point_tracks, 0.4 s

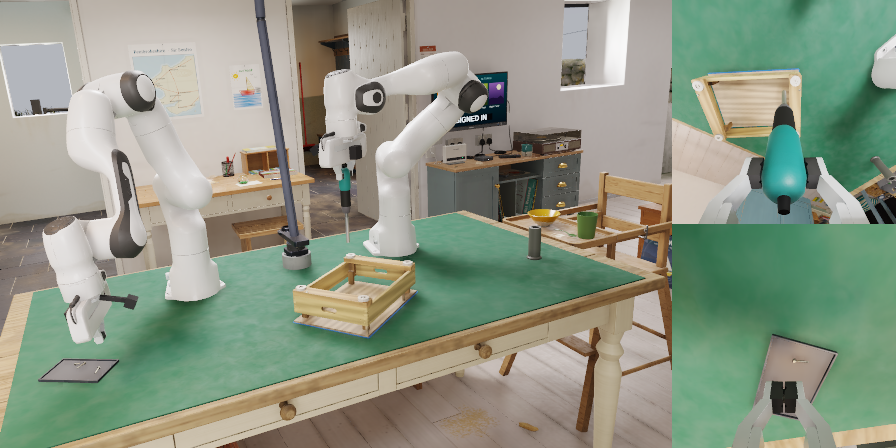R -552 262 1309, 19 93 31, 14 28 -95, 2. L 25 -144 1602, 6 96 27, 54 -26 80, 35. Camera 650, -6 -96 -27
0: (82.3, 289.0, 1.272)
1: (100.3, 332.8, 1.319)
2: (97.9, 337.2, 1.299)
10: (341.0, 130.8, 1.569)
11: (348.6, 171.0, 1.624)
12: (338.5, 174.7, 1.580)

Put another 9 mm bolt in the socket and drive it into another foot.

0: (102.9, 278.9, 1.291)
1: (133.4, 316.0, 1.345)
2: (128.2, 321.5, 1.330)
10: (315.3, 125.5, 1.505)
11: (322.6, 168.0, 1.556)
12: (314.3, 171.0, 1.518)
